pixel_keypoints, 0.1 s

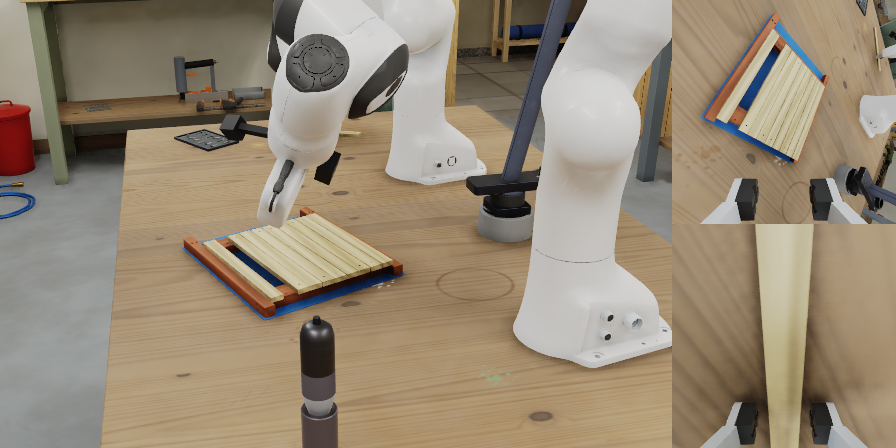R -14 -246 2093, 1 92 40, 24 -39 89, 36. L -58 -67 1135, -13 38 91, 35 -84 40, 36. Camera 625, -2 -92 -40

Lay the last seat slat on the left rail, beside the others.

R493287500493358508494355493 L466365500465403500450451500
